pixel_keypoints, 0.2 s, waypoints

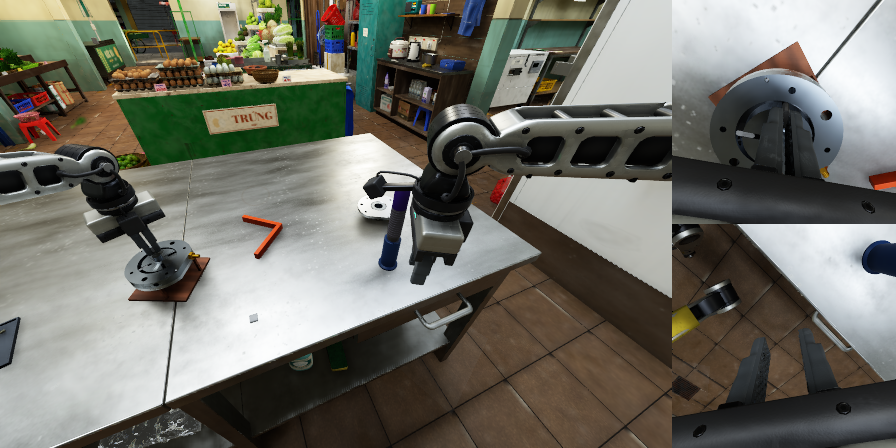R 132 71 391, 1 77 64, 18 -63 76, 28. L -417 54 546, 0 74 67, 70 -48 53, 5. Base. Head 0 40. Camera 479, 0 -77 -64

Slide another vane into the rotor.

R599474500 L285472511321532502313537509 B500500500
